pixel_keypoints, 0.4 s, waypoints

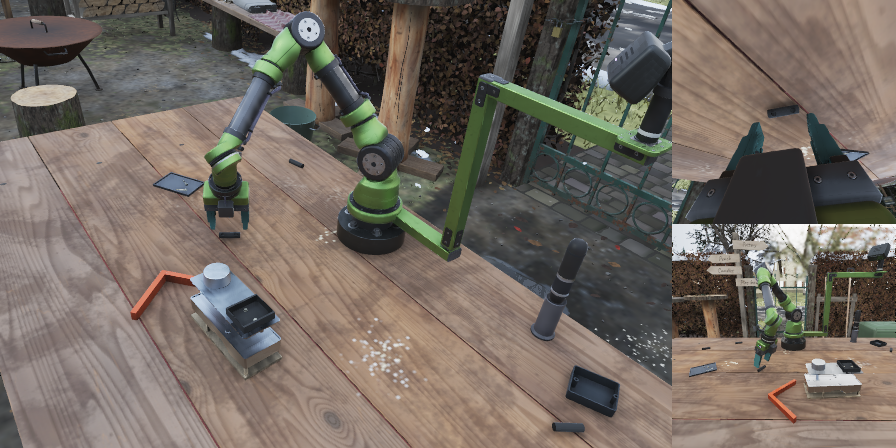R -249 -5 1227, -11 58 81, -99 0 -13, 63. Camera 756, 7 -82 -56

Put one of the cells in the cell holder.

R390465511411512510375511510
